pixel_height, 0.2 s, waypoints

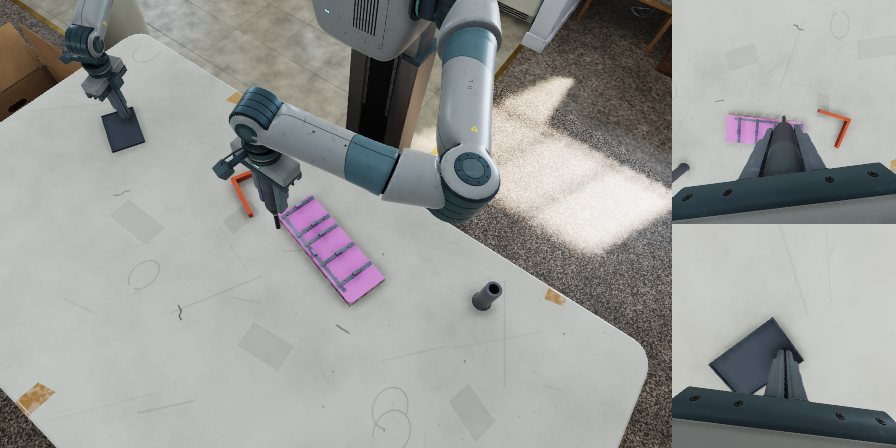R -611 1041 926, 0 100 0, 31 0 95, 2. L -108 797 479, 0 100 1, -80 0 60, 37. Base. Camera 1056, 3 88 47, 100 -3 0

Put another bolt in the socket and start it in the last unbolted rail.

R124112016500500500498 L272199261500500500463 B500500500
